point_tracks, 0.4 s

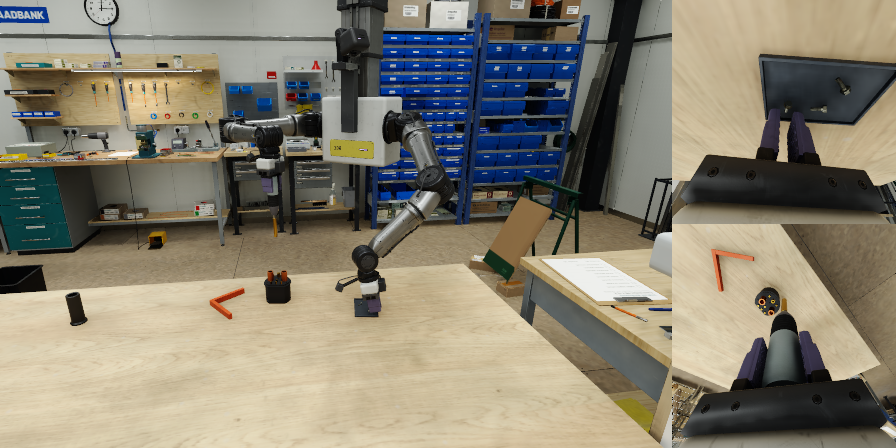R -221 -126 1349, 1 95 31, 44 -29 85, 37. L 129 271 1282, 22 94 28, 15 -31 94, 13. Base. Camera 689, -1 -95 -32
0: (269.0, 151.6, 1.311)
1: (266.2, 188.2, 1.324)
2: (275.8, 184.8, 1.373)
10: (367.1, 272.6, 1.248)
11: (374.4, 303.0, 1.297)
12: (373.8, 308.2, 1.266)
base: (0.000, 0.000, 0.000)

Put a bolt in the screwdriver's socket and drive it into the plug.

0: (269.0, 151.2, 1.311)
1: (269.3, 186.7, 1.340)
2: (272.7, 185.5, 1.357)
10: (367.0, 274.5, 1.250)
11: (374.4, 304.0, 1.303)
12: (373.6, 310.8, 1.263)
